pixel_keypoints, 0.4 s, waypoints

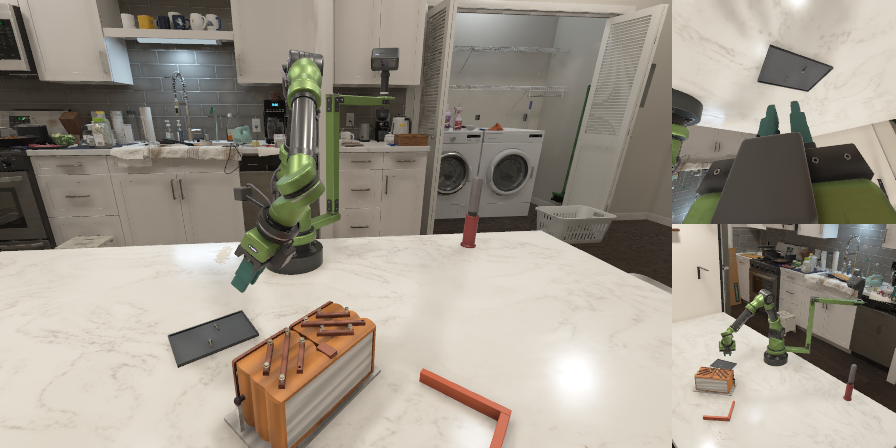R -165 100 591, -51 72 47, -37 31 -88, 20. Camera 417, 0 -94 -33

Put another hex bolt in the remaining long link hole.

R384527575392597564372609578
